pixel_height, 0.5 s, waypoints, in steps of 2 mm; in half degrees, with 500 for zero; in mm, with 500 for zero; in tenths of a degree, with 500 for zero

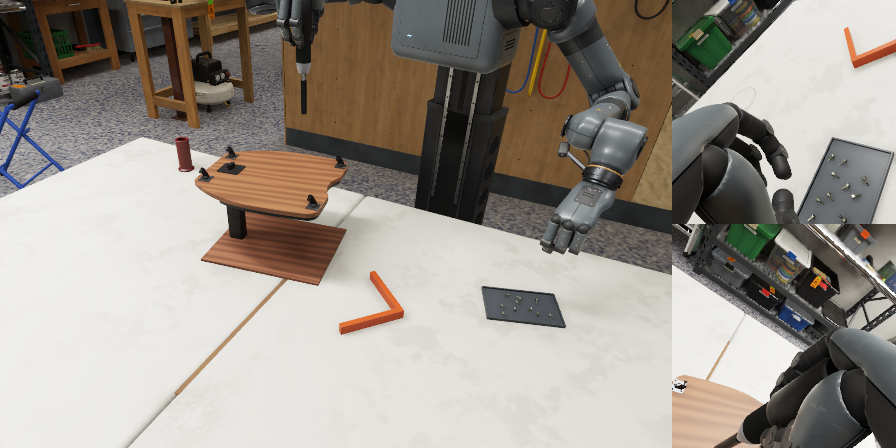R -59 184 939, -4 100 -4, -57 -5 -82, 19, tips 17 26 123, 25 63 124, 6 60 124, -14 43 57. L 429 510 723, -1 100 1, 68 0 73, 0, tips 17 -34 107, 25 -58 109, 6 -44 75, -13 -40 67. Base. Camera 1406, 1 54 84, 100 -2 0

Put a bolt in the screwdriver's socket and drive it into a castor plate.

R351075584500486500486t505536485i498477490m500486494r500500500 L572258444500474499499t500500500i500500500m500500500r500500500 B500500500
